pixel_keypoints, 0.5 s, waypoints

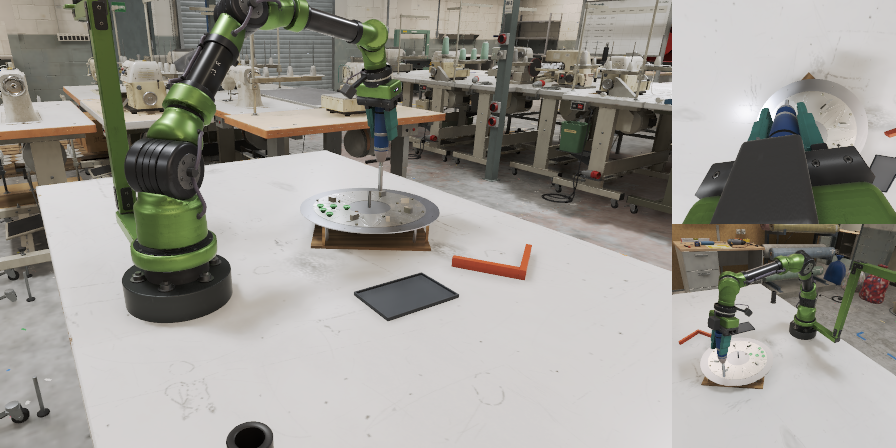R 113 -216 1155, 17 82 54, 77 23 -59, 37. Camera 401, 1 -94 -35

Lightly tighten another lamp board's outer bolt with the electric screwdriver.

R539293503543366493550368512
